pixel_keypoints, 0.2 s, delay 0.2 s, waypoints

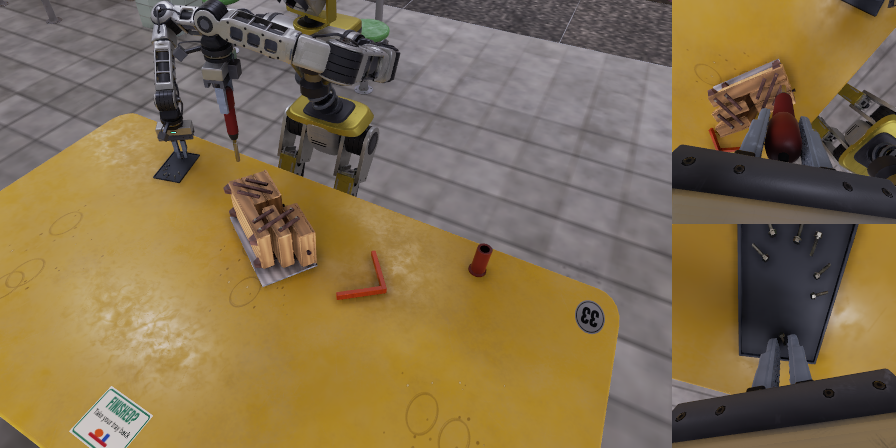R -528 -241 1584, 0 69 73, -99 8 -8, 11. L -268 -296 1133, -2 69 73, 14 -72 68, 34. Base. Camera 1008, 0 -68 -73

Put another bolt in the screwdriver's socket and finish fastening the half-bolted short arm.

R338350502351394502342395502 L376217541385282528382289549 B500500500
